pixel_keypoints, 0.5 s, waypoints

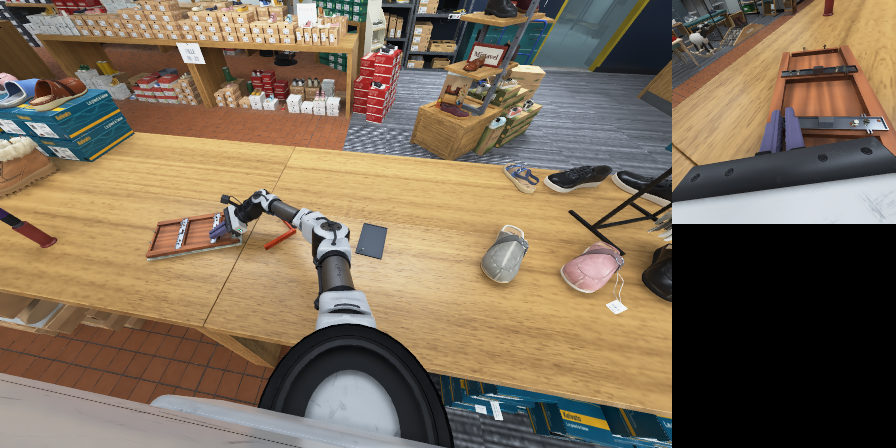R -442 37 811, -84 53 8, -41 -73 55, 6. Base. Head 9 50. Camera 692, 0 -64 -77

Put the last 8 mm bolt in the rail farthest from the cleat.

R404487501378517505377512498 B500500500
